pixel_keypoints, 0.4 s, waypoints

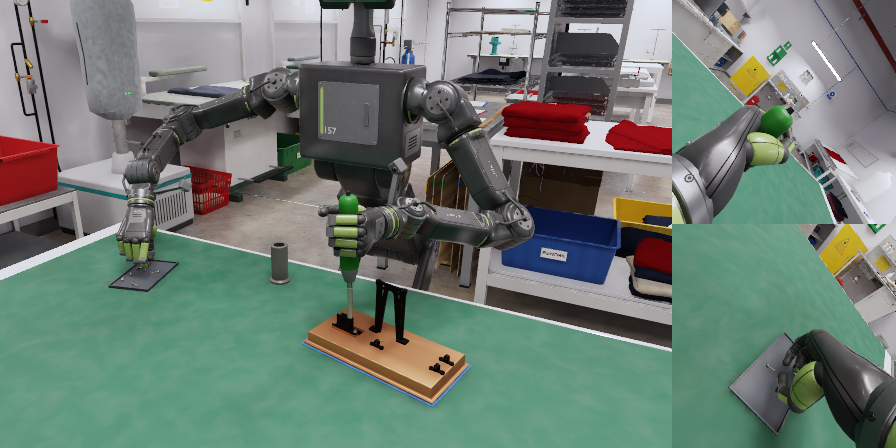R -440 98 1245, -1 93 36, 8 36 -93, 2, tips 18 34 106, 18 60 108, 6 43 74, -10 40 66, -21 39 59. L -40 -3 890, -99 0 -17, -17 -23 96, 0, tips 35 -63 103, 20 -36 71, 5 -35 70, -9 -30 65, -21 -29 64. Base. Camera 562, 1 -93 -36

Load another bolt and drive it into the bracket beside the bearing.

R306489500314557503312565497t500500501i500500500m500500500r500500500l500500500 L544499501474496502476500502t499497498i501493484m499490485r499486489l501490483 B500500500
